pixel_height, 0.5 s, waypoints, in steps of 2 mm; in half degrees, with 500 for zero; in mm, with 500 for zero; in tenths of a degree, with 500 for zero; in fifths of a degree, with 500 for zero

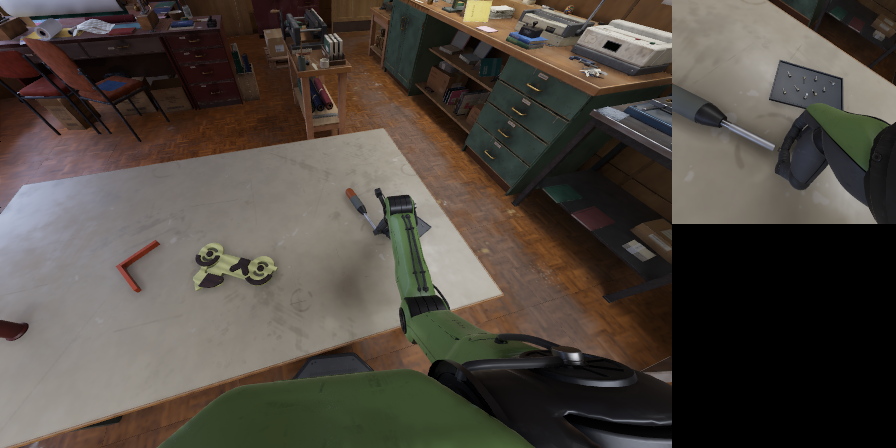R 154 688 453, -49 87 -2, 79 46 40, 0, tips 19 41 106, 20 53 107, 7 45 64, -10 42 57. Base. Head -5 54. Camera 1458, 0 81 59, 100 0 0

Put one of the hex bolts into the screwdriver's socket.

R376232386t500503499i500497498m500500500r500500500 B500500500
